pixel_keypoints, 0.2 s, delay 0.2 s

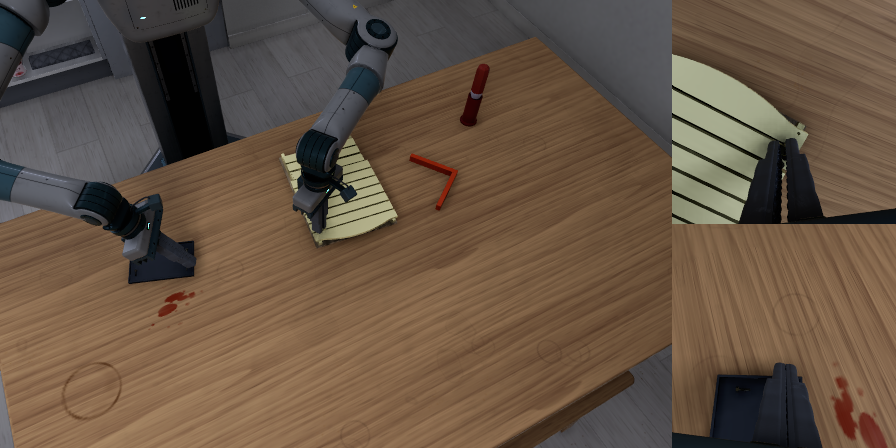R -337 85 1270, 49 48 73, 4 82 -57, 0. L -40 3 1307, -1 56 83, -54 69 -48, 6. Base. Camera 1133, 2 -57 -82

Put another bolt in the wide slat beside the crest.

R315517500354546502353561498 L481455501479505502483498500
